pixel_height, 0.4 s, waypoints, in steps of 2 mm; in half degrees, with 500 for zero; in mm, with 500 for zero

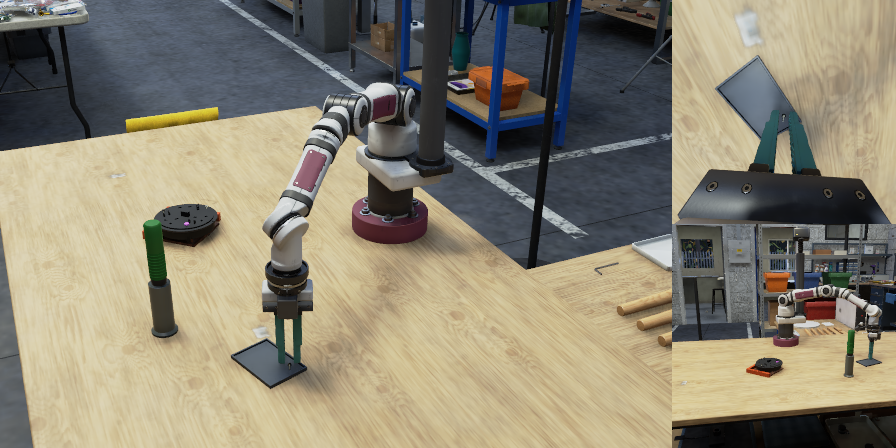R -84 820 1132, -1 100 0, 100 1 5, 14. Camera 1605, 0 45 89, 100 1 0

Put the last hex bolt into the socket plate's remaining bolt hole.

R284357390500500500500
